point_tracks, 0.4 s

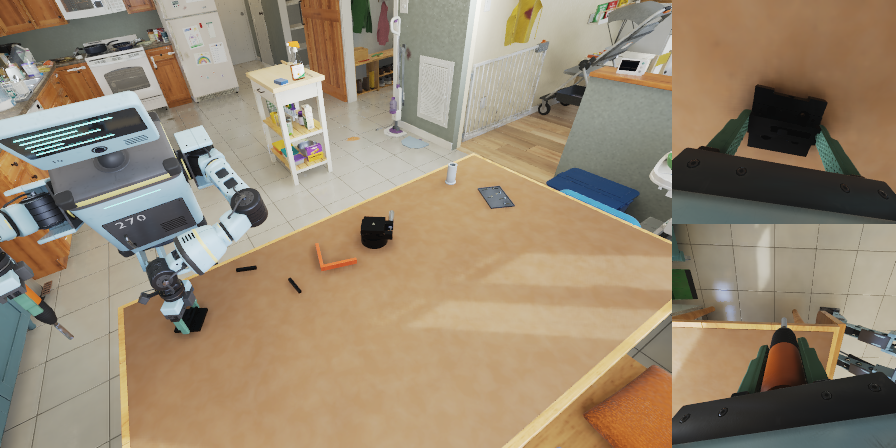R -744 200 804, 11 77 63, -70 -39 60, 36. L -468 302 1046, 10 77 62, 0 -63 78, 81. Base. Camera 1617, -11 -77 -63
0: (-3.7, 271.0, 0.728)
1: (34.9, 310.3, 0.787)
2: (31.5, 298.1, 0.820)
10: (173.8, 293.1, 0.971)
11: (194.6, 304.0, 1.086)
12: (183.6, 331.0, 1.007)
base: (0.000, 0.000, 0.000)

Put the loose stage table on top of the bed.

0: (-4.1, 270.6, 0.728)
1: (34.3, 308.8, 0.789)
2: (31.6, 298.8, 0.817)
10: (172.8, 291.4, 0.967)
11: (193.2, 303.7, 1.078)
12: (183.3, 328.0, 1.007)
